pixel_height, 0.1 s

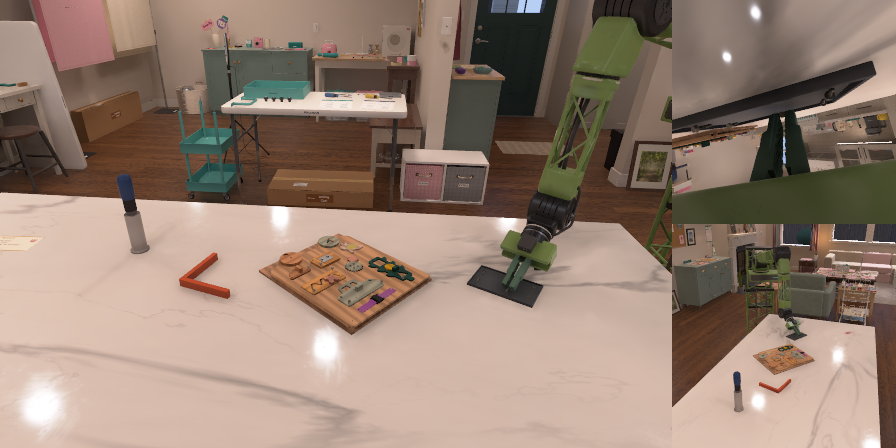R 390 582 814, -57 55 -62, 74 0 -68, 6. Base. Camera 593, 0 45 89, 100 0 0

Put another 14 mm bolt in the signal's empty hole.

R507282029500499500494 B500500500
